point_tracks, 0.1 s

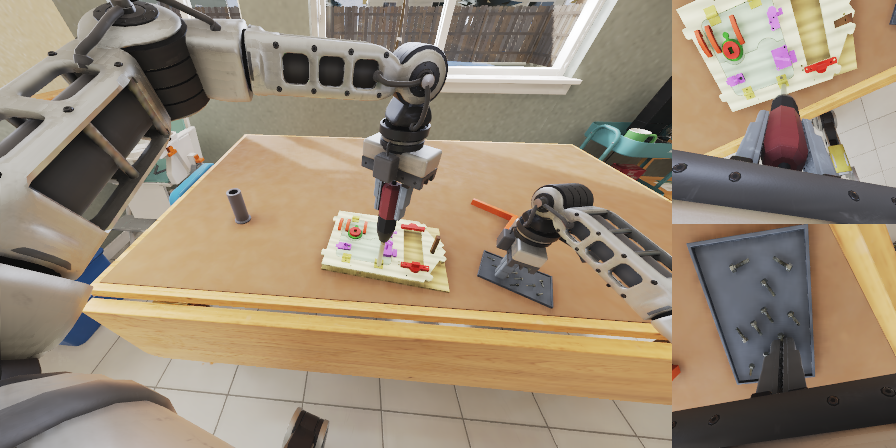R 396 115 535, 0 74 67, -48 59 -65, 2. L 100 -31 418, 1 74 67, 71 46 -53, 34. Base. Head 20 42. Camera 458, 0 -74 -67
0: (530.1, 235.7, 0.455)
1: (500.9, 267.9, 0.542)
2: (500.9, 274.5, 0.528)
10: (400.1, 143.5, 0.338)
11: (401.0, 213.0, 0.403)
12: (376.7, 200.6, 0.432)
base: (0.000, 0.000, 0.000)
head: (0.342, 0.732)

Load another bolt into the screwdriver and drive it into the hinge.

0: (530.0, 236.0, 0.455)
1: (500.8, 268.4, 0.542)
2: (500.8, 274.5, 0.529)
10: (399.6, 146.7, 0.341)
11: (392.1, 211.1, 0.416)
12: (383.1, 206.4, 0.427)
